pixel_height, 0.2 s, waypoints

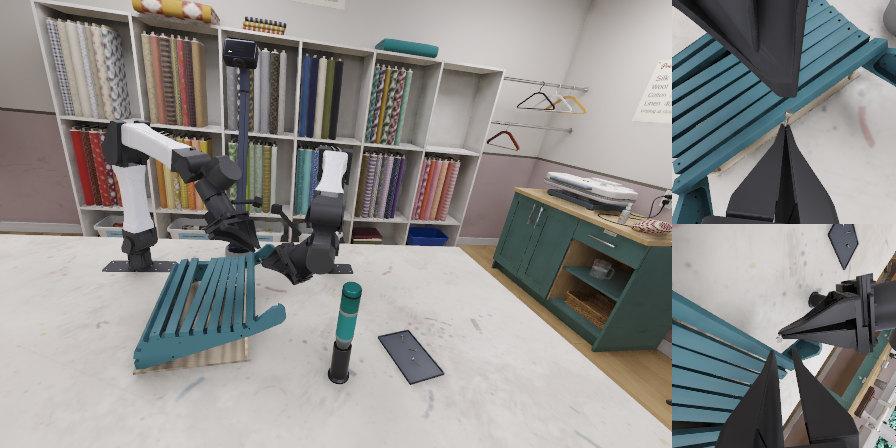R -171 362 693, 58 72 -38, 73 -67 -17, 16. L -137 395 673, -67 73 10, 46 30 84, 1. Camera 556, 4 37 93, 99 -11 0

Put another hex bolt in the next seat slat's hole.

R255252177502500502499 L265262161500500500499
